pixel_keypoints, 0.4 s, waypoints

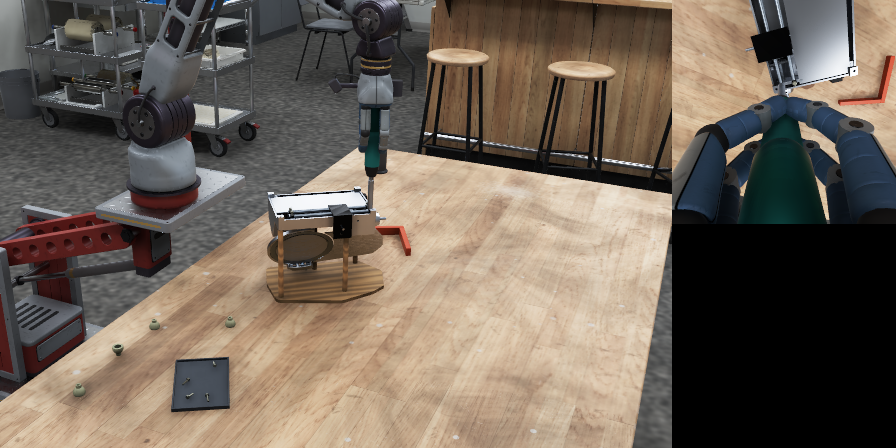R 74 -156 1615, -2 92 40, -2 -40 92, 0, tips 20 -4 144, 18 7 145, -18 4 145, -18 -8 145. Base. Camera 825, 2 -92 -40

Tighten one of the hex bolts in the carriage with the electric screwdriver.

R538299501t498518489i500469479m500470479r500532480 B500500500
